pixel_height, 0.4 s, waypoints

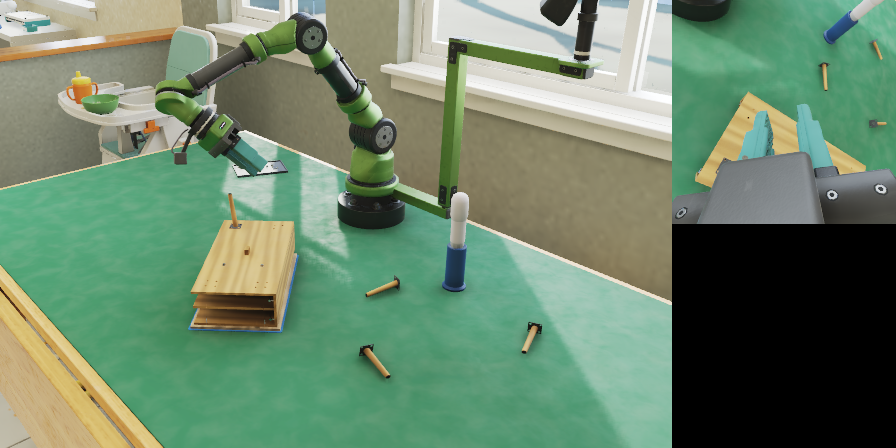R -165 499 1351, 75 66 -3, 45 -55 -71, 26. Camera 717, 0 42 91, 100 0 0

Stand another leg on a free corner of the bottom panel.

R293169220451441497500
